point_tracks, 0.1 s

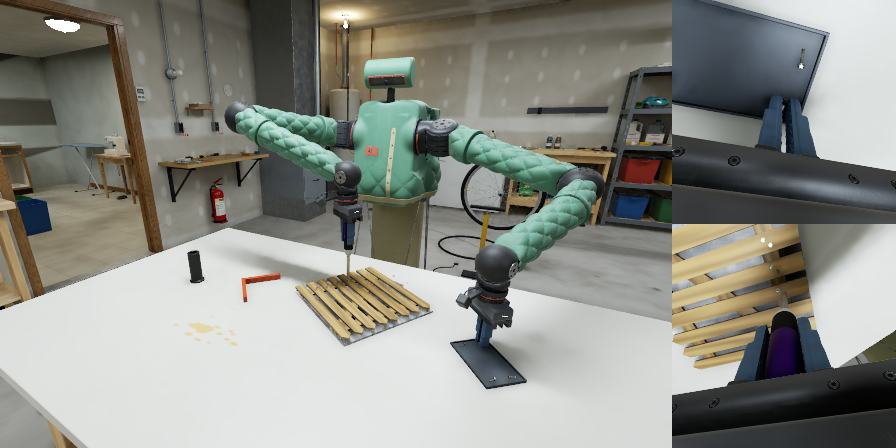R 38 49 1058, 2 95 31, -45 -27 85, 30. L 362 286 806, 0 94 33, -19 -33 93, 6. Base. Camera 539, 0 -95 -31
0: (346.4, 202.3, 1.020)
1: (350.4, 240.5, 1.037)
2: (343.0, 235.7, 1.079)
10: (488.9, 296.4, 0.766)
11: (478.1, 335.1, 0.818)
12: (484.5, 342.0, 0.794)
base: (0.000, 0.000, 0.000)

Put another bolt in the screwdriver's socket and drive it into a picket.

0: (346.3, 203.4, 1.022)
1: (349.6, 241.0, 1.043)
2: (343.7, 237.2, 1.076)
10: (488.4, 296.1, 0.767)
11: (477.5, 334.7, 0.820)
12: (485.6, 343.1, 0.789)
